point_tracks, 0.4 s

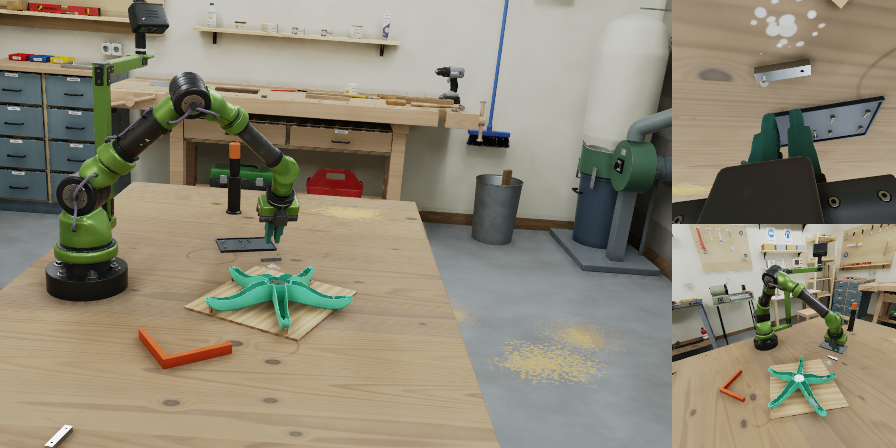R -162 32 1756, -20 73 66, -95 3 -32, 12. Camera 626, 7 -95 -30
0: (278.3, 200.4, 1.677)
1: (277.6, 235.5, 1.761)
2: (265.2, 236.0, 1.750)

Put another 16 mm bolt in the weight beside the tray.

0: (264.8, 184.2, 1.749)
1: (268.4, 228.2, 1.795)
2: (256.4, 228.8, 1.784)
